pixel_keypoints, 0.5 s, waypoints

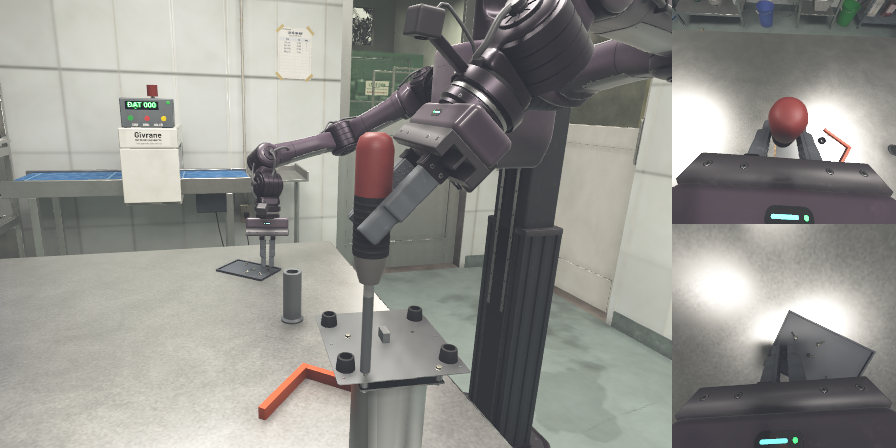R -184 104 1226, -1 100 3, -100 -1 -8, 9. L 30 -3 404, -69 72 8, -16 -26 95, 33. Base. Camera 447, 3 -97 -25

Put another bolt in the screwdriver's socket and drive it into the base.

R431490500439556500425556500 L627353505530496467535506545 B500500500
